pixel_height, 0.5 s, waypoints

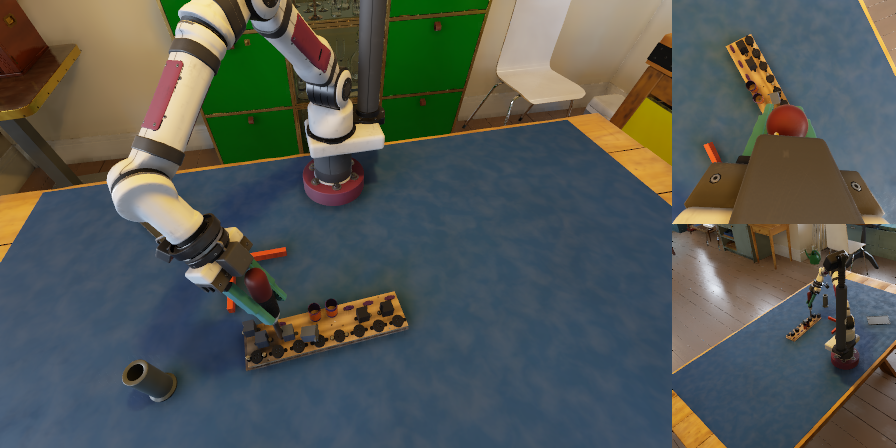R -113 450 213, 45 88 -16, -34 0 -94, 30. Camera 614, -2 77 64, 100 3 0

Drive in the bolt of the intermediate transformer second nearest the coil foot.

R272306160500500500470
